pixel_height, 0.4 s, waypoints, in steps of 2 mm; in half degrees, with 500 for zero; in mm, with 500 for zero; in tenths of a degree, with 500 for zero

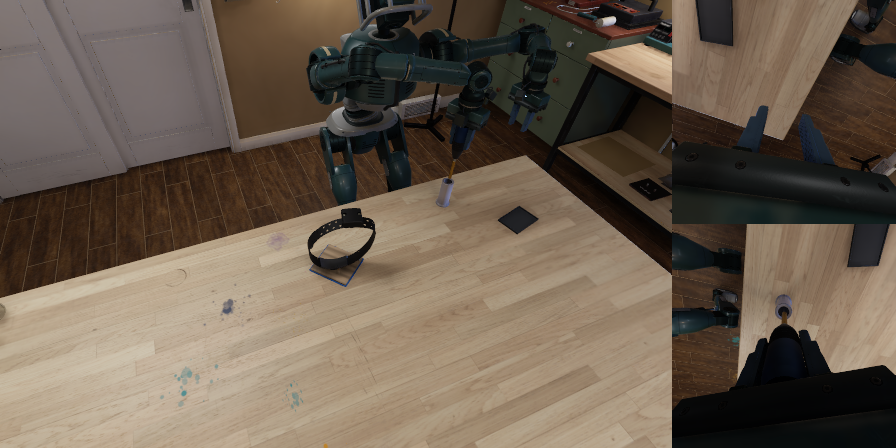R 379 681 998, 0 100 0, 73 0 -68, 38. L 603 695 1124, 0 100 0, -53 0 85, 40. Base. Camera 1691, 0 72 69, 100 0 0

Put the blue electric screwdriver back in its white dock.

R455154481500500500490 L517123498 B500500500
